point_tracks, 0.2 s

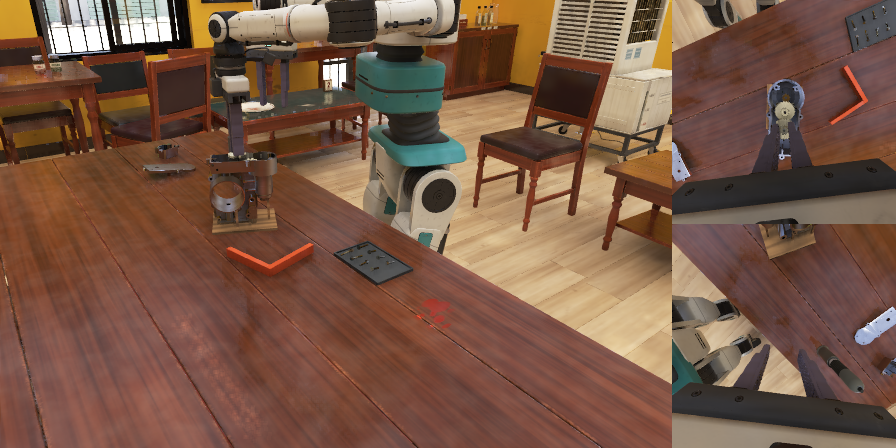R -172 -340 1433, -1 90 44, -96 -13 24, 52. L -225 -172 1173, -1 90 44, 38 41 -83, 16. Base. Camera 553, 1 -90 -44
0: (271.1, 55.6, 1.380)
1: (285.2, 101.5, 1.424)
2: (261.1, 99.7, 1.442)
10: (231.8, 94.3, 1.120)
11: (238.0, 149.8, 1.158)
12: (234.4, 145.3, 1.188)
base: (0.000, 0.000, 0.000)

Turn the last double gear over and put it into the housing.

0: (271.0, 55.7, 1.380)
1: (285.1, 101.6, 1.424)
2: (260.9, 99.7, 1.442)
10: (232.2, 94.6, 1.121)
11: (238.1, 149.5, 1.162)
12: (235.3, 145.9, 1.186)
